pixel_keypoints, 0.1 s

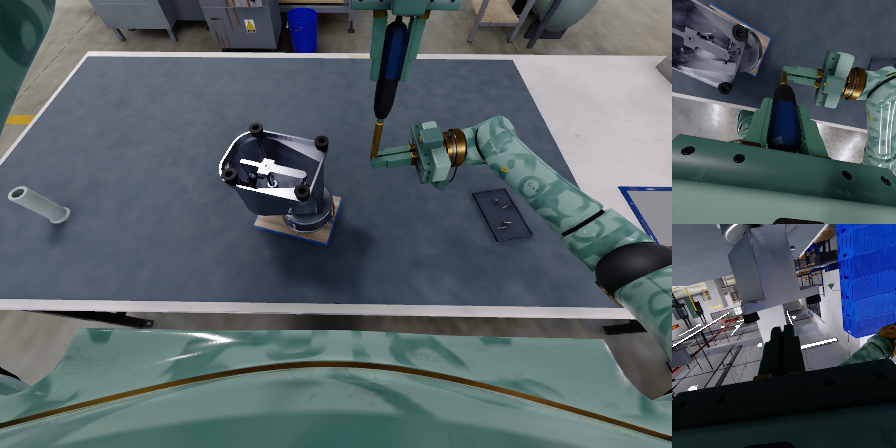R 80 -124 495, -99 14 9, 8 88 -47, 3. L 71 -205 339, 0 47 88, 100 2 -1, 28. Base. Head 1 62. Camera 1350, 0 -46 -89

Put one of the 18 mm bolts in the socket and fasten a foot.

R603388499539393507542415494 L578104495566267497538266496 B500500500
